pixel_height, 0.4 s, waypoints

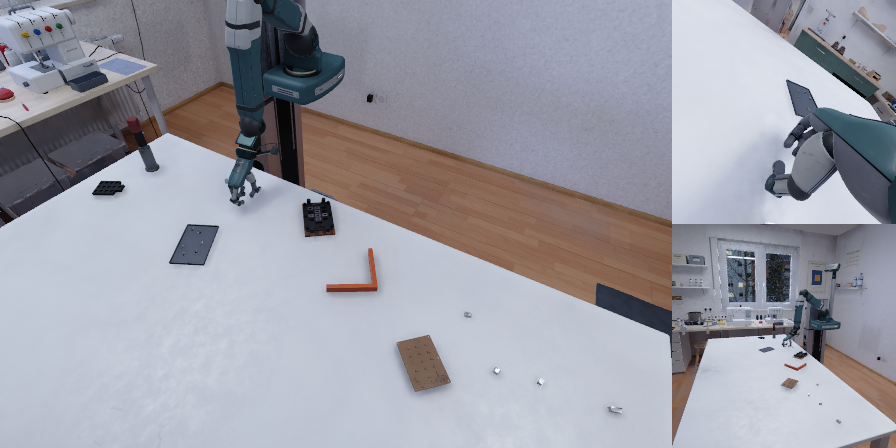R -269 767 857, 13 99 -9, -57 0 -82, 14, tips 18 27 107, 17 67 108, 6 43 74. Base. Camera 780, 1 71 70, 100 -2 0

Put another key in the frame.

R246200013500500500499t499500500i500500500m500500500 B453500491
